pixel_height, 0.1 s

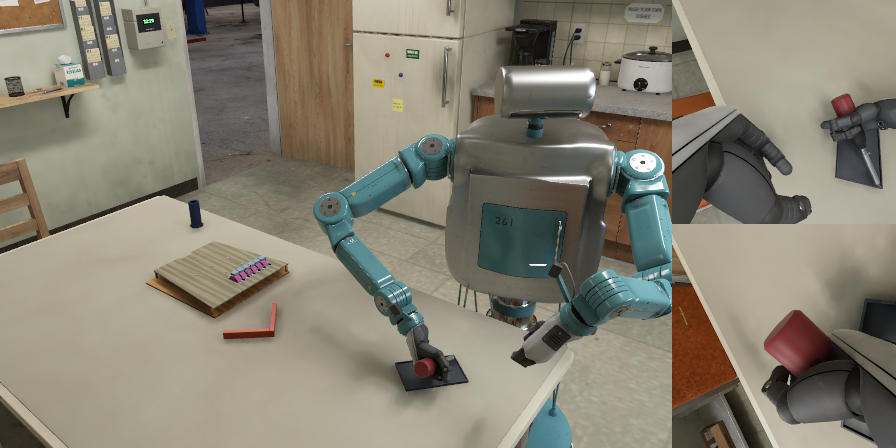R 241 826 981, 82 1 -57, -23 92 -32, 0, tips 34 65 102, 20 39 66, 5 39 65. L 353 721 930, -9 68 73, 67 -50 55, 14, tips 15 -26 124, 15 -68 125, 7 -44 74. Base. Camera 899, -1 43 90, 100 3 0

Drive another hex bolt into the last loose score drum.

R457371073500500500500t500501500i501509491m500508493 L522345178500500500499t500500500i500500500m500500500
